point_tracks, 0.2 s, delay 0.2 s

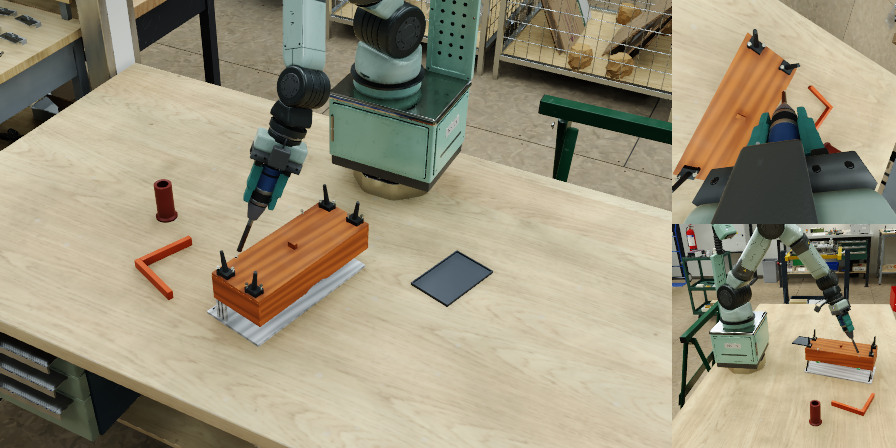R -140 -48 1723, -37 87 33, -92 -31 -22, 37. Camera 1239, 0 -80 -61
0: (282.2, 138.8, 1.684)
1: (273.6, 201.8, 1.729)
2: (244.7, 192.0, 1.716)

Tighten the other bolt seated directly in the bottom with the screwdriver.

0: (283.4, 114.8, 1.668)
1: (277.4, 177.5, 1.720)
2: (252.7, 171.0, 1.710)
